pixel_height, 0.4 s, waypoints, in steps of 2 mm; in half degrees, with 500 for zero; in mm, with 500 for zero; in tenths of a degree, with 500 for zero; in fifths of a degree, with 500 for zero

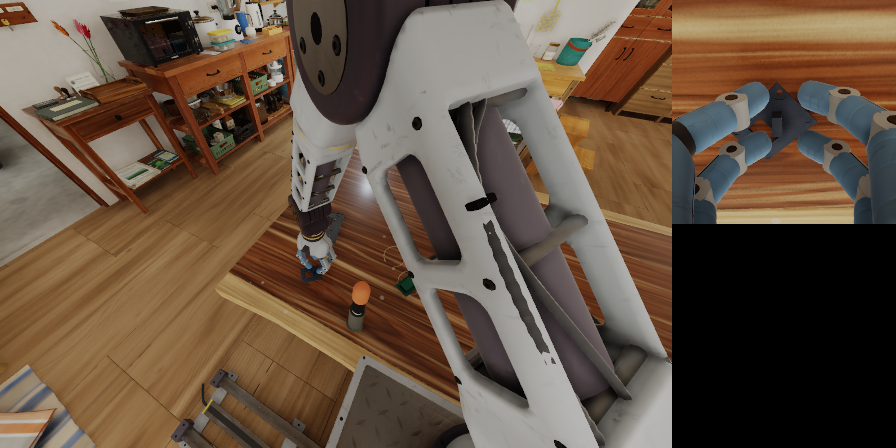R -58 607 353, 0 100 0, 89 0 -46, 17, tips 18 -16 147, 18 17 146, -18 17 147, -18 -17 147. Base. Head 27 50. Camera 1408, 0 77 64, 100 0 0

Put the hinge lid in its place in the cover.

R315265388500500501501t500500500i500500501m500500500r500500500 B500500500
